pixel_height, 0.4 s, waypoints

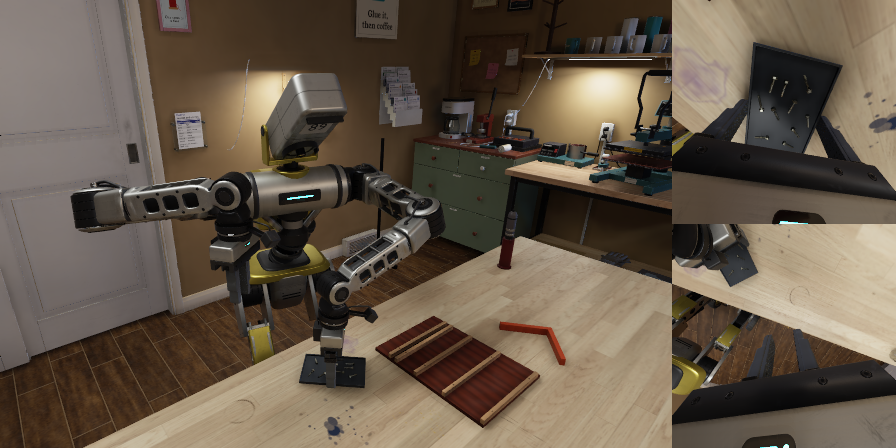R -188 425 722, 0 100 0, -27 0 -96, 27. L -3 660 787, 0 100 0, -10 0 -100, 96. Base. Camera 679, 0 36 93, 100 0 0

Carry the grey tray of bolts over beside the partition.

R239291255 L333366017500500500490 B500500500
